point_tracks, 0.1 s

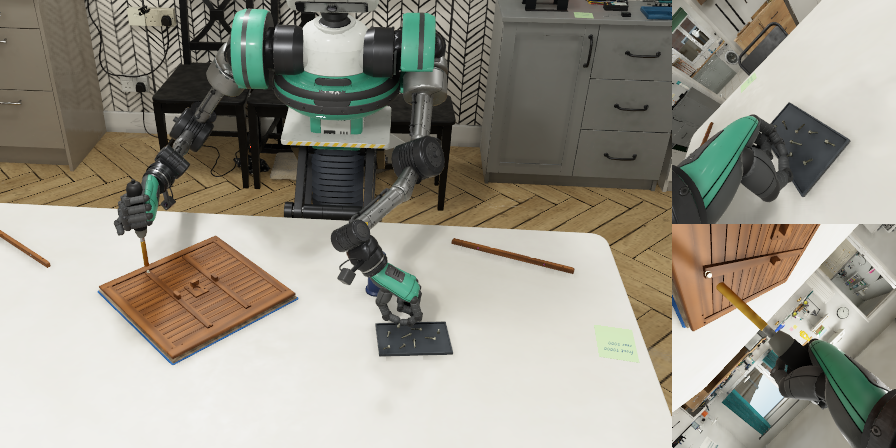R -479 -4 1602, -83 33 -45, 56 60 -58, 0, tips 36 65 102, 20 37 70, 5 35 71, -9 29 68, -21 28 67. L 135 209 1571, 5 85 52, -96 -10 27, 0, tips 17 -39 106, 20 -51 108, 6 -45 64, -10 -42 57, -22 -41 51. Base. Camera 1027, 0 -85 -53
0: (160.8, 202.9, 1.656)
1: (106.1, 218.3, 1.607)
2: (109.7, 224.0, 1.596)
3: (0.036, 0.065, 0.102)
4: (0.020, 0.037, 0.070)
5: (0.005, 0.035, 0.071)
6: (-0.009, 0.029, 0.068)
7: (-0.021, 0.028, 0.067)
10: (399.6, 276.4, 1.509)
11: (395.4, 323.1, 1.574)
12: (404.9, 324.5, 1.568)
13: (0.017, -0.039, 0.106)
14: (0.020, -0.051, 0.108)
15: (0.006, -0.045, 0.064)
16: (-0.010, -0.042, 0.057)
17: (-0.022, -0.041, 0.051)
base: (0.000, 0.000, 0.000)

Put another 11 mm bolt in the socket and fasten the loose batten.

0: (160.9, 202.4, 1.656)
1: (106.2, 218.2, 1.607)
2: (109.8, 223.9, 1.596)
3: (0.034, 0.071, 0.098)
4: (0.020, 0.044, 0.055)
5: (0.005, 0.042, 0.054)
6: (-0.010, 0.040, 0.049)
7: (-0.023, 0.040, 0.046)
10: (400.1, 273.8, 1.506)
11: (395.9, 320.7, 1.571)
12: (405.4, 322.0, 1.566)
13: (0.018, -0.043, 0.104)
14: (0.020, -0.048, 0.106)
16: (-0.011, -0.042, 0.057)
17: (-0.021, -0.041, 0.052)
